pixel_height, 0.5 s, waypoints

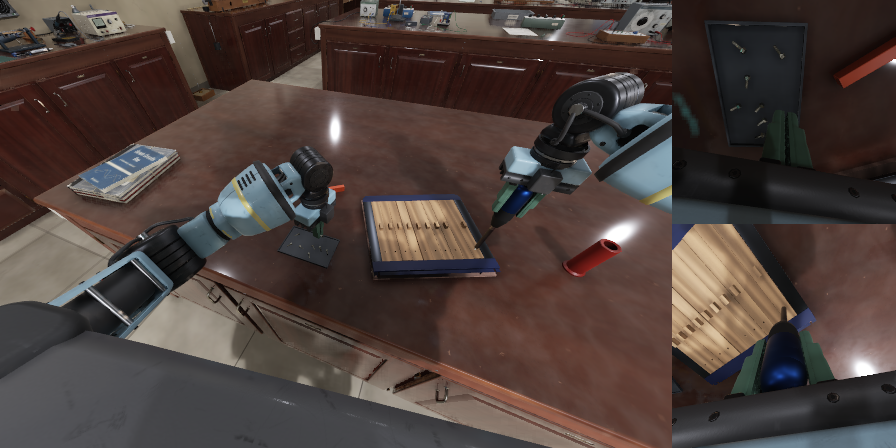R 368 340 334, 0 100 -1, 93 0 -36, 35. L -49 482 380, 0 100 0, 54 0 84, 2. Base. Head 12 50. Camera 522, 0 76 65, 100 0 0

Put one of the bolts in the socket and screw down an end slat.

R507209176500500500490 L349222067489477452501 B500500500
